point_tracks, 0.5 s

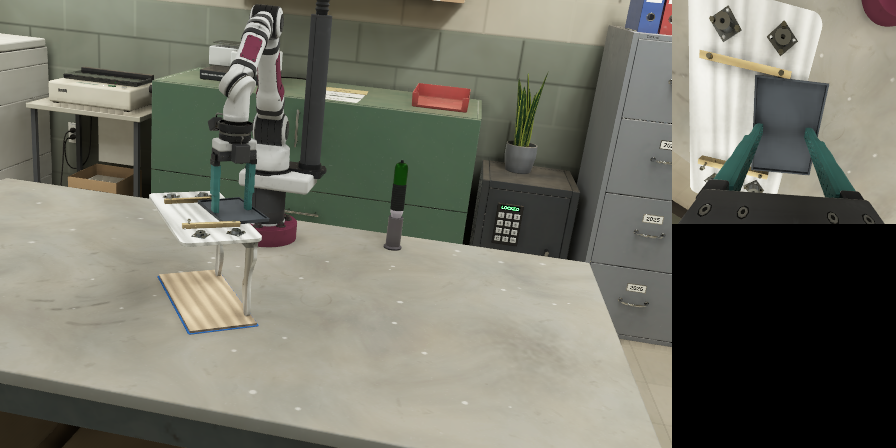R -213 -39 1506, -9 94 32, 85 -9 52, 61. Camera 669, 9 -94 -32
0: (233.5, 146.9, 1.467)
1: (212.3, 205.8, 1.484)
2: (248.6, 202.6, 1.527)

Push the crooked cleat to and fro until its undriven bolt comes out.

0: (234.2, 138.2, 1.462)
1: (213.5, 197.8, 1.477)
2: (248.9, 194.2, 1.523)
